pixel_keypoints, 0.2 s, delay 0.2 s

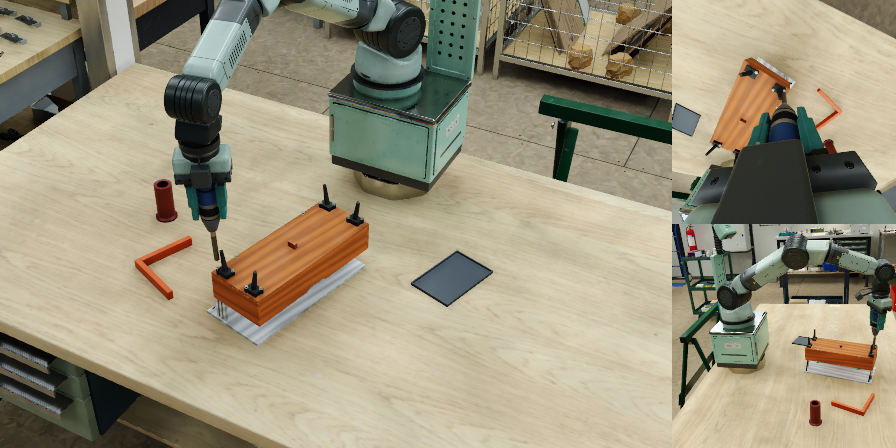R -223 -25 1636, 3 79 61, -100 5 0, 37. Camera 1239, 0 -80 -61

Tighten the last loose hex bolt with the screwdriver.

R366399503388483503361484503
